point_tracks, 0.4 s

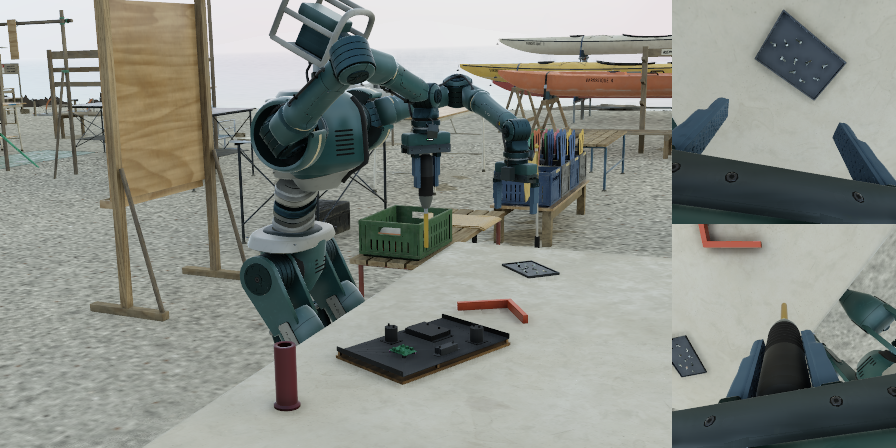R 219 -102 2071, 3 98 21, -95 9 -30, 36. L 489 -47 2319, 3 98 21, 64 14 -75, 110. Base. Camera 1379, -3 -98 -20
0: (424.8, 131.9, 2.046)
1: (435.7, 180.3, 2.079)
2: (414.5, 182.1, 2.062)
10: (515.0, 162.1, 2.294)
11: (533.7, 208.9, 2.270)
12: (495.6, 202.8, 2.368)
base: (0.000, 0.000, 0.000)

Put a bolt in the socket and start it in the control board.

0: (424.8, 131.4, 2.046)
1: (428.9, 180.4, 2.074)
2: (421.3, 181.0, 2.068)
10: (531.0, 184.3, 2.329)
11: (549.8, 230.5, 2.305)
12: (511.6, 223.8, 2.403)
